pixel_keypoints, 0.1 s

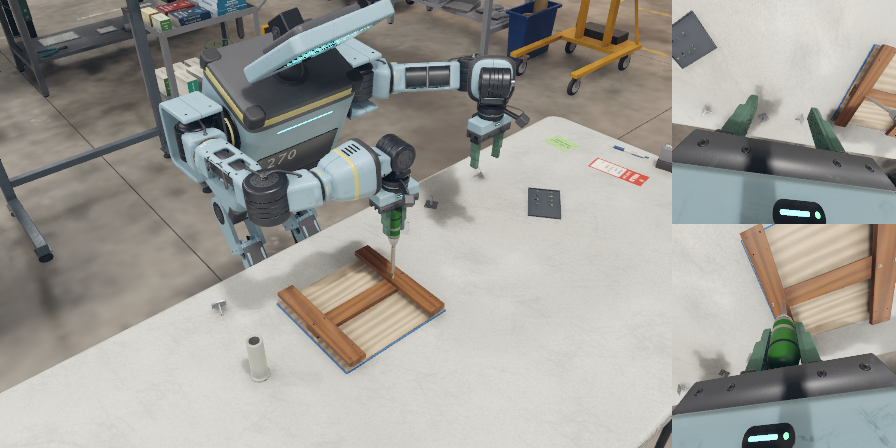R 141 7 1512, 4 80 60, -86 33 -39, 31. L 384 -170 1593, 4 80 60, -79 39 -47, 70. Base. Camera 1122, -4 -80 -60

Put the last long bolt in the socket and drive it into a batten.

R557442500560501496553505504 L652338500
